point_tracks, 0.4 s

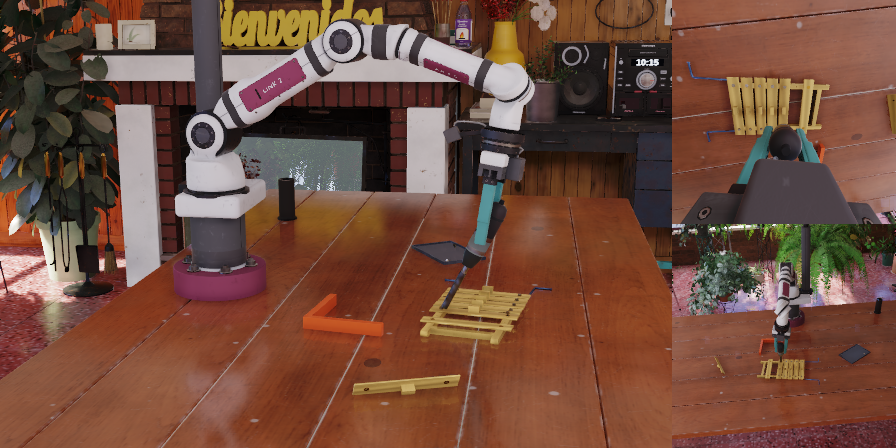R 241 19 1543, -15 97 18, -39 11 -91, 33. Camera 514, -1 -97 -23
0: (496.6, 161.8, 1.521)
1: (487.4, 232.6, 1.567)
2: (479.2, 236.5, 1.519)

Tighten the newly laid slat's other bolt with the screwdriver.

0: (500.4, 150.7, 1.515)
1: (489.9, 223.3, 1.546)
2: (486.8, 224.8, 1.528)
